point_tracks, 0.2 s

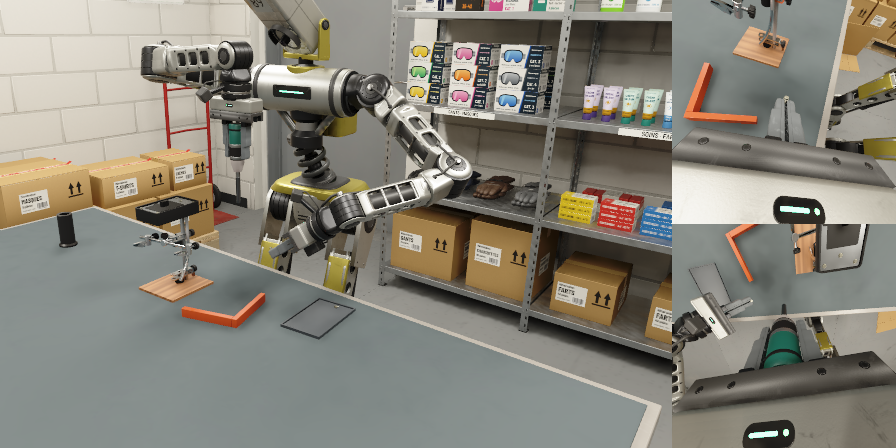R -221 -160 1288, -3 95 33, -88 -18 44, 34. L -135 63 1303, -76 43 49, 44 -23 87, 2. Base. Camera 595, 2 -94 -33
0: (235.1, 97.0, 1.249)
1: (246.2, 153.1, 1.277)
2: (226.7, 150.0, 1.300)
10: (314.5, 228.3, 1.244)
11: (277.9, 249.6, 1.313)
12: (272.8, 252.2, 1.294)
base: (0.000, 0.000, 0.000)

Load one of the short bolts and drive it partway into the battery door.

0: (249.4, 101.9, 1.254)
1: (254.0, 156.6, 1.288)
2: (246.8, 155.5, 1.297)
10: (309.9, 225.2, 1.273)
11: (269.0, 236.2, 1.339)
12: (264.5, 238.8, 1.321)
